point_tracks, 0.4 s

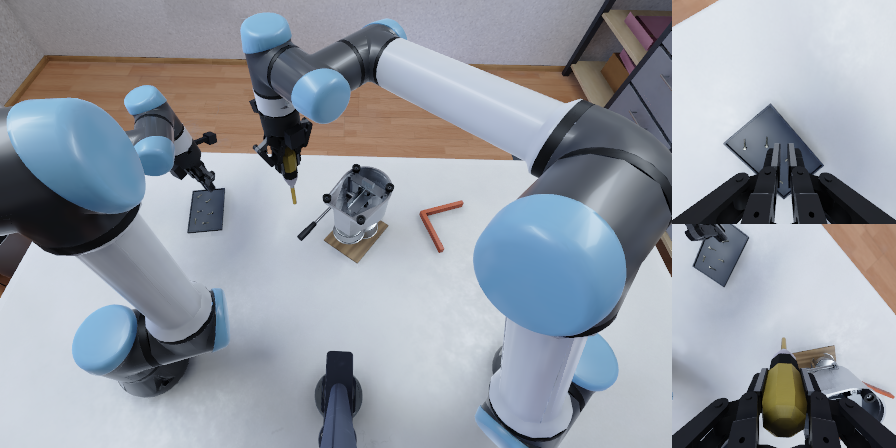R -106 -140 774, 1 54 84, 76 -55 34, 34. L -356 -111 974, 16 53 83, 83 38 -41, 7. Camera 850, 0 -53 -85
0: (279.0, 115.8, 0.673)
1: (276.6, 165.3, 0.765)
2: (296.6, 153.3, 0.783)
10: (183.1, 152.5, 0.874)
11: (209.3, 184.3, 0.968)
12: (202.5, 180.9, 0.979)

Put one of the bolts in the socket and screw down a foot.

0: (278.9, 115.4, 0.672)
1: (278.4, 163.9, 0.766)
2: (294.8, 154.0, 0.781)
10: (182.1, 161.4, 0.878)
11: (206.3, 188.6, 0.982)
12: (199.2, 183.7, 0.991)
